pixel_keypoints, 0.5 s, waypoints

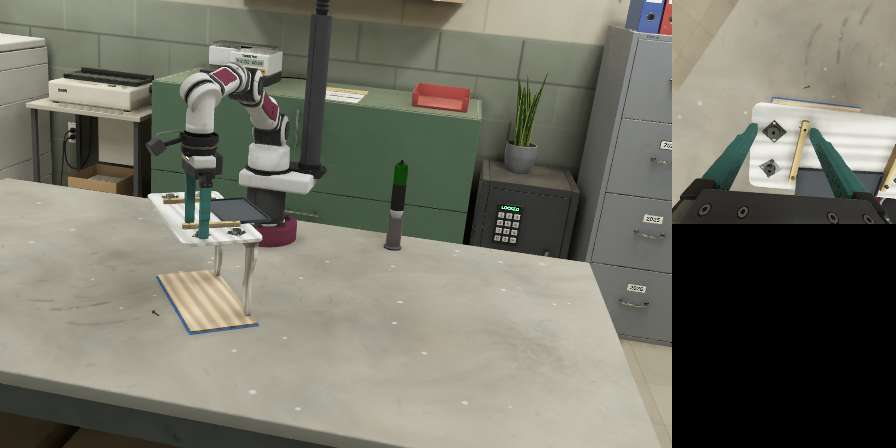R -260 0 1369, -9 94 32, -45 -33 83, 76. Camera 669, 9 -94 -32

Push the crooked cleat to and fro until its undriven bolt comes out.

R364393497357497498365477496
